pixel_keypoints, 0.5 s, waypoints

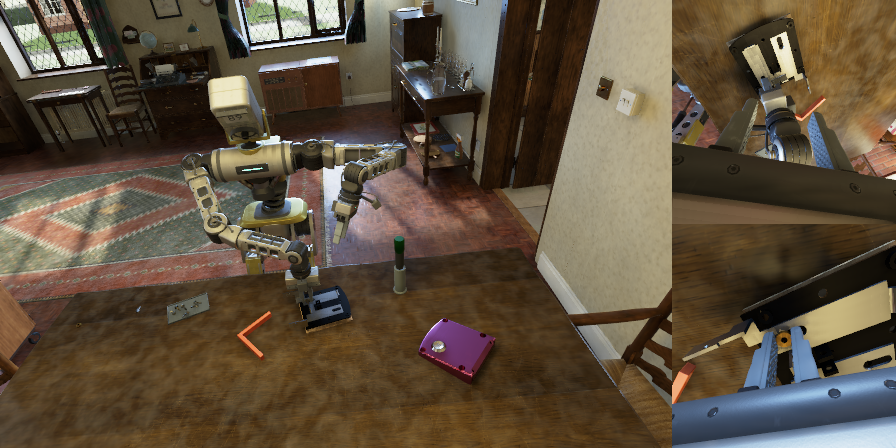R -101 260 1318, 11 81 58, 99 -14 -1, 16. L 12 40 1186, -23 92 32, -29 25 -92, 55. Base. Camera 987, -11 -82 -57

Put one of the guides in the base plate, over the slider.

R465572501463611500478608500 L512464500
